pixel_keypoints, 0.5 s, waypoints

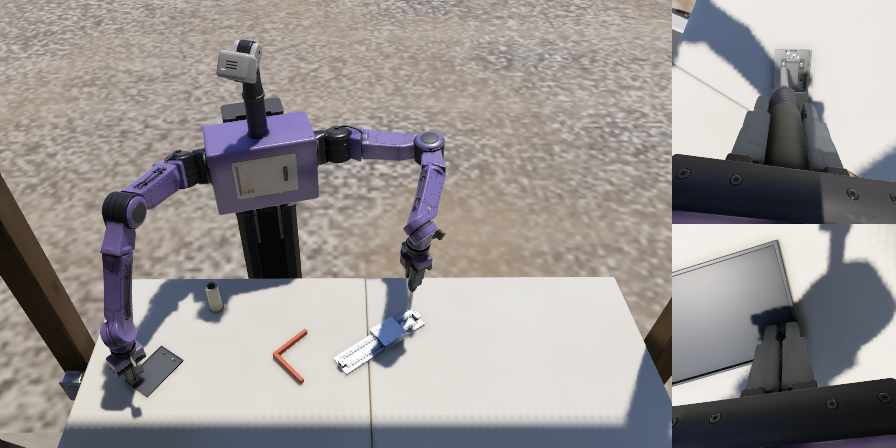R -603 455 1653, -5 77 63, -62 47 -63, 7. L 232 162 1670, 1 72 70, 44 62 -65, 29. Base. Camera 1486, -2 -72 -70

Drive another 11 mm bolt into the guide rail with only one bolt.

R291689499305721501294733497 L580538500577582505574576494
